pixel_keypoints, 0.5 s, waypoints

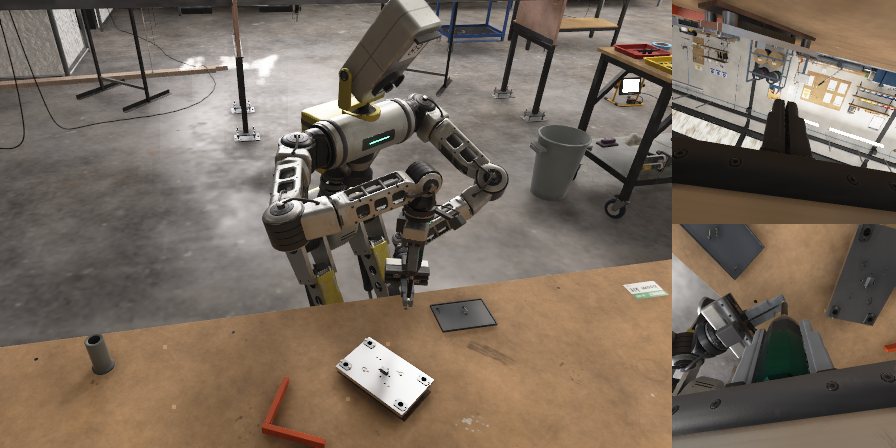R 177 81 1127, 0 83 56, -30 54 -79, 35. L 175 186 1211, -7 65 -76, 100 6 -5, 2. Base. Camera 925, 2 -82 -57

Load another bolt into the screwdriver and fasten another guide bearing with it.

R582489503579545500575564506 L569560500573613500567612500 B500500500
